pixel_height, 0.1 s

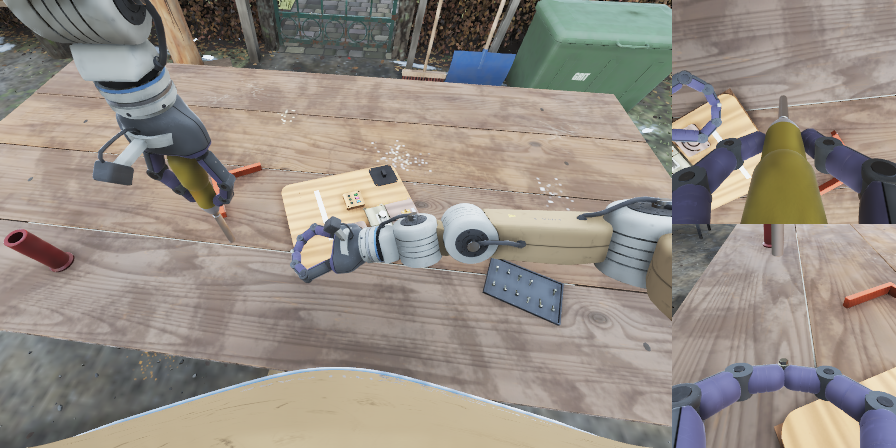R -83 485 247, -89 44 13, 14 0 99, 0, tips 0 -7 129, 0 6 130. L -186 314 250, -1 100 0, -98 -1 19, 22, tips 0 19 146, 0 -19 146. Base. Head 0 57. Camera 580, 0 84 54, 100 0 0

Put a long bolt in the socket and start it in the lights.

R284252097502502511500t500503498i500494496 L203194267500500500485t500469483i500542474
